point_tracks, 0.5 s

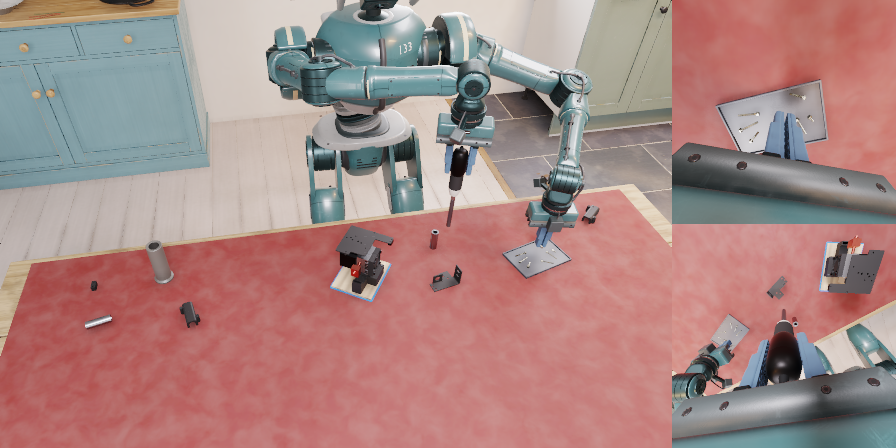R 265 -122 1168, 2 73 68, -98 -11 14, 34. L 534 46 1403, 0 72 70, 100 2 -3, 3. Base. Camera 1029, -1 -74 -68
0: (465.6, 118.9, 1.086)
1: (470.0, 167.9, 1.164)
2: (444.7, 165.6, 1.172)
10: (553.3, 206.4, 1.320)
11: (544.7, 240.6, 1.403)
12: (535.9, 240.4, 1.403)
base: (0.000, 0.000, 0.000)

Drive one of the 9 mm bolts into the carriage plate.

0: (465.4, 118.4, 1.086)
1: (462.1, 166.8, 1.166)
2: (452.6, 166.0, 1.169)
10: (555.3, 199.6, 1.284)
11: (534.2, 229.6, 1.379)
12: (528.3, 233.1, 1.366)
